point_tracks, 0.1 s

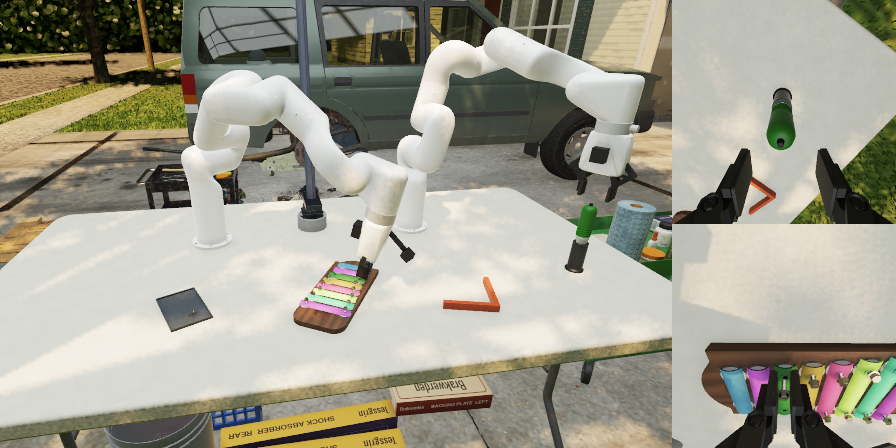R 75 114 1070, -20 86 47, -37 38 -85, 11. L 674 -88 1073, 0 91 41, 64 31 -70, 60. Camera 1360, 0 -91 -41
0: (375.5, 227.5, 1.013)
1: (365.7, 264.3, 1.082)
2: (362.1, 269.9, 1.057)
10: (607.6, 143.1, 1.024)
11: (612.3, 193.1, 1.045)
12: (579.0, 185.2, 1.102)

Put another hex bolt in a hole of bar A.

0: (374.6, 228.3, 1.013)
1: (364.7, 266.1, 1.078)
2: (362.3, 269.8, 1.061)
10: (607.6, 143.1, 1.024)
11: (612.3, 193.0, 1.045)
12: (579.0, 185.1, 1.102)
